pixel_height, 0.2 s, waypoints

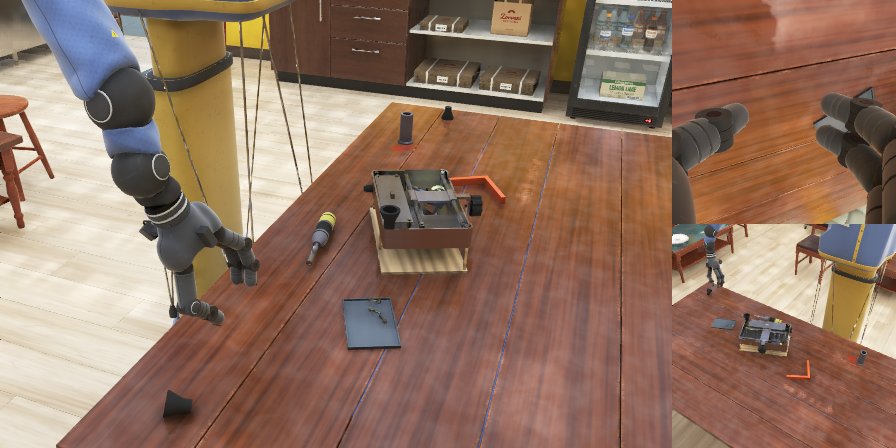R -169 604 856, 35 91 20, 43 -35 84, 59, tips 0 -42 177, 15 40 178, -15 40 178. Base. Camera 757, 0 48 87, 100 -1 0

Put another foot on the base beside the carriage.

R206308142489486493501t500500500i500500500m500500500 B500500500
